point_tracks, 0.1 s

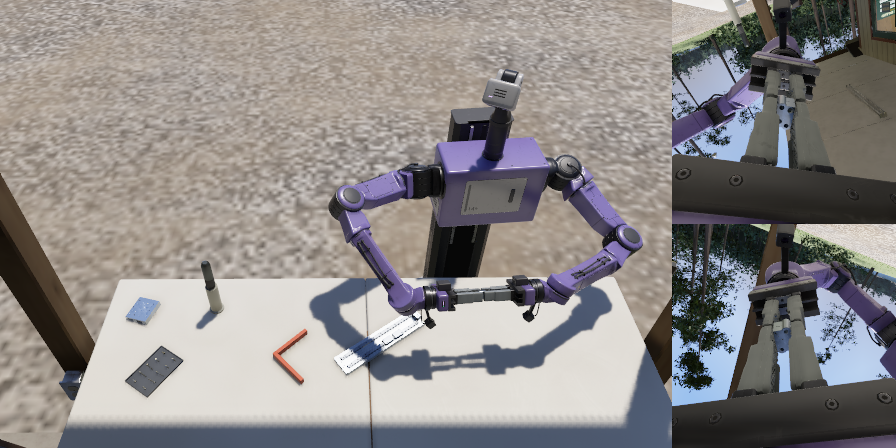R 400 202 1585, 100 -5 4, -5 -25 97, 15. L 428 200 1586, -100 6 -5, 6 24 -97, 15. Base. Camera 1486, -2 -72 -70
0: (434.1, 296.7, 1.581)
1: (477.8, 296.6, 1.568)
2: (474.1, 291.9, 1.603)
10: (527.0, 290.4, 1.592)
11: (487.7, 295.7, 1.569)
12: (483.6, 291.1, 1.604)
base: (0.000, 0.000, 0.000)

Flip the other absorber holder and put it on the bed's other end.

0: (434.1, 296.7, 1.580)
1: (477.0, 295.6, 1.576)
2: (474.9, 292.9, 1.595)
10: (527.0, 290.4, 1.592)
11: (488.5, 296.6, 1.563)
12: (482.8, 290.2, 1.610)
